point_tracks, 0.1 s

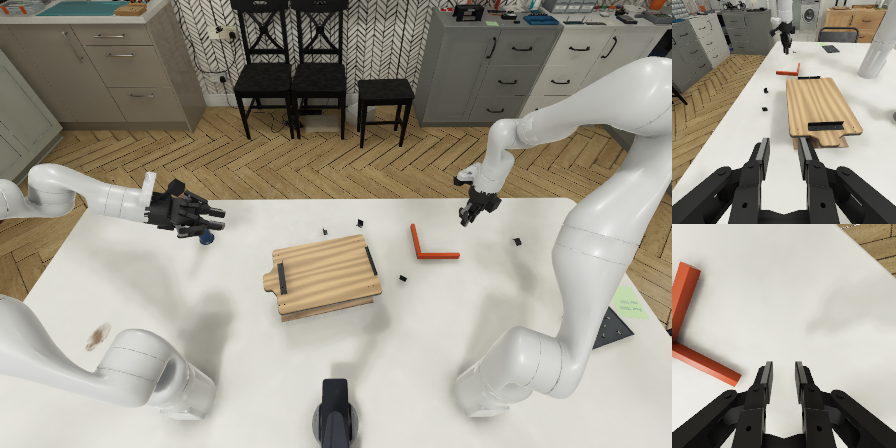R 423 -19 967, 0 64 77, 83 -43 36, 25. L -304 -13 763, 85 18 50, 19 78 -60, 32. Camera 1581, 0 -63 -77
0: (482.4, 189.9, 0.875)
1: (463.3, 220.1, 0.959)
2: (472.9, 214.2, 0.975)
10: (159.1, 208.3, 0.703)
11: (213.1, 226.0, 0.747)
12: (214.1, 209.9, 0.778)

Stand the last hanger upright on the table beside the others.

0: (501.8, 191.3, 0.870)
1: (480.0, 221.5, 0.955)
2: (491.1, 215.6, 0.970)
10: (159.2, 208.0, 0.702)
11: (213.1, 226.0, 0.747)
12: (214.1, 209.9, 0.778)
